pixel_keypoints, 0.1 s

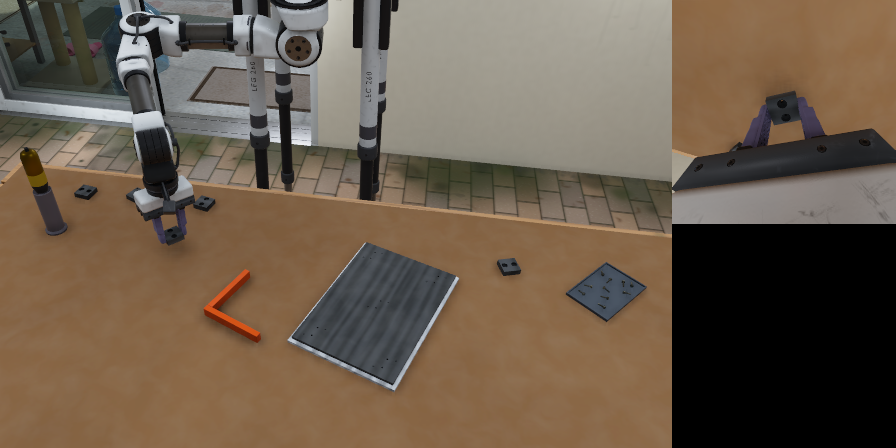R -357 19 1310, -2 76 65, -81 37 -45, 37. Base. Camera 1671, 1 -77 -64

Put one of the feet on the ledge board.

R345456476359520470349525484 B500500500
